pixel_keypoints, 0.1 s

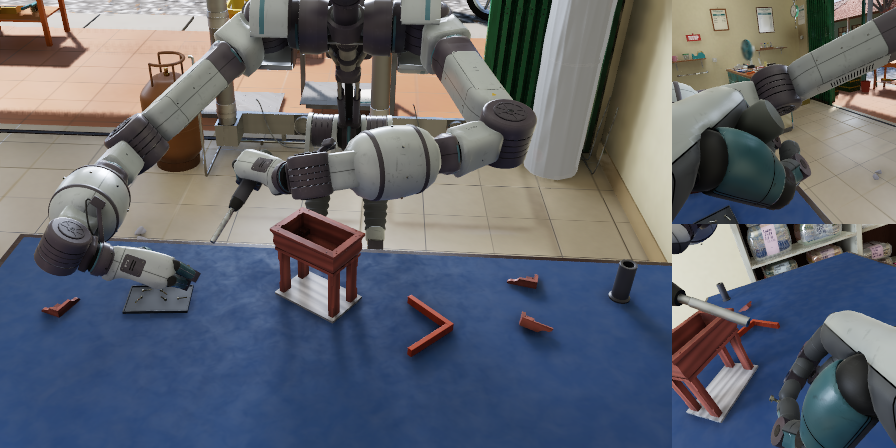R -308 104 1419, 39 23 89, 86 27 -44, 0, tips 25 51 133, 28 67 135, 9 56 79. L -176 -84 1524, -15 35 92, 89 45 -3, 0, tips 48 -77 128, 30 -51 81, 8 -50 81. Base. Camera 1803, 0 -83 -55

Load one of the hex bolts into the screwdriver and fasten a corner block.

R318561481352566484362572482t502509494i501493496m500500500 L422406500424444499416438499t499497498i501493490m499493491 B500500500
